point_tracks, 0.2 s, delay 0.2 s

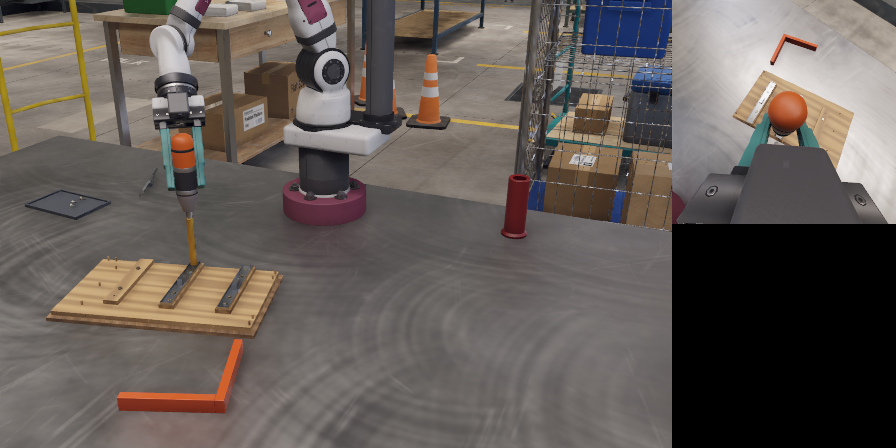R -236 -67 1092, 15 96 -24, -97 10 -21, 34. Camera 1318, -1 -91 -41
0: (177.9, 110.2, 1.122)
1: (202.4, 178.8, 1.098)
2: (167.2, 181.7, 1.087)

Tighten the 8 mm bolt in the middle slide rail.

0: (178.0, 113.5, 1.123)
1: (199.4, 182.4, 1.099)
2: (170.7, 184.8, 1.090)
